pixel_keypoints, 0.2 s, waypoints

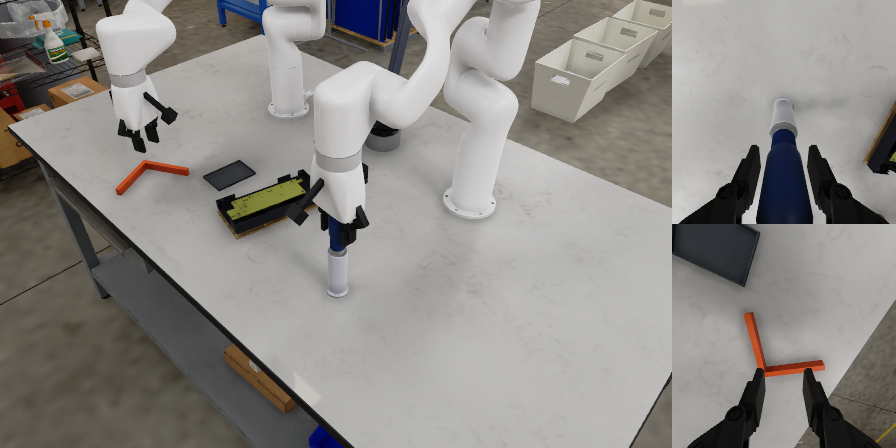R -459 -207 1270, 0 75 66, -41 60 -68, 40. L 4 4 973, 0 74 67, -66 -50 56, 50. Camera 818, 0 -75 -66

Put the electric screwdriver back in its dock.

R297303500 L501407483489474485514502484
